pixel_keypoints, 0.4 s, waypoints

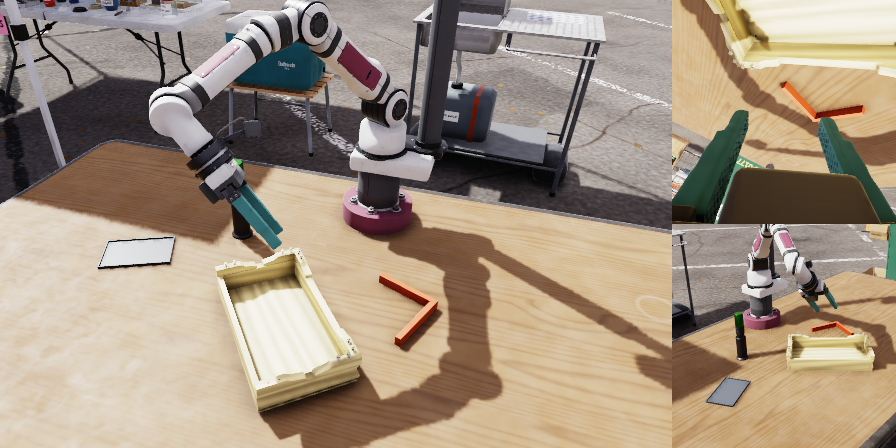R -100 16 822, 60 75 28, -7 -30 95, 58. Camera 688, 2 -83 -56

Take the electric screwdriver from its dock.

R369342573407440600395428583
